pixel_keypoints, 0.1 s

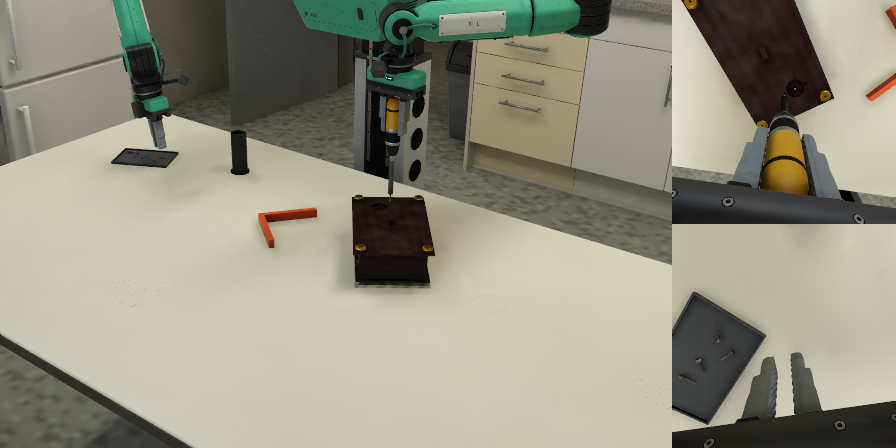R -437 -202 2122, 12 90 41, 56 28 -78, 14. L 117 -196 1723, -1 89 45, -80 -28 53, 30. Base. Camera 860, 1 -89 -45

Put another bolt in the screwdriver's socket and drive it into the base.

R309310517312376518318381520 L559268499548350498565357501 B500500500
